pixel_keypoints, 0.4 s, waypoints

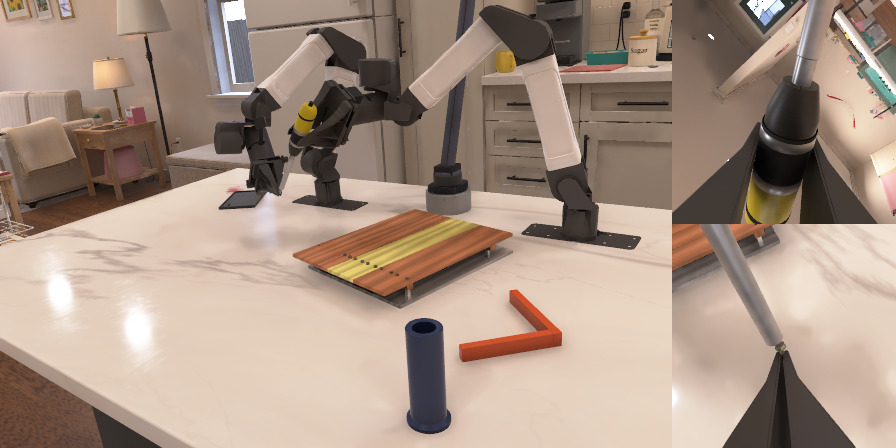R -120 -70 1192, 30 84 -46, -93 16 -32, 2. L -72 -164 1076, -78 24 -58, 54 72 -43, 31. Camera 411, -10 -94 -32

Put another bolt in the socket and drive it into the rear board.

R429380498446446497439447499 L510355499467381501455358498
